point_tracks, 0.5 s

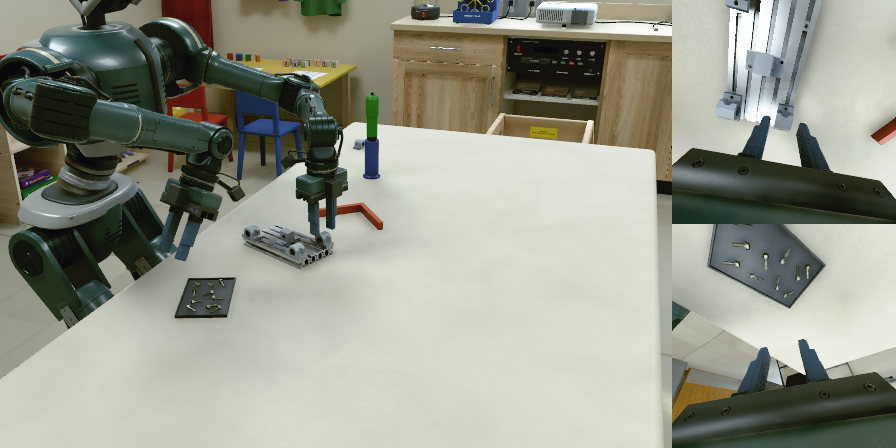R -293 46 1315, -33 94 1, 73 26 -63, 40. L -28 5 1559, 1 92 39, 69 -28 67, 37. Base. Camera 682, -1 -92 -39
0: (194.7, 185.9, 1.314)
1: (163.1, 243.9, 1.334)
2: (182.7, 253.5, 1.296)
10: (321.0, 172.1, 1.513)
11: (331.1, 221.5, 1.579)
12: (312.3, 229.2, 1.540)
base: (0.000, 0.000, 0.000)

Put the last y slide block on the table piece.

0: (194.7, 185.8, 1.314)
1: (163.2, 243.8, 1.334)
2: (182.8, 253.4, 1.296)
10: (317.6, 139.8, 1.555)
11: (329.0, 188.4, 1.623)
12: (307.4, 195.2, 1.588)
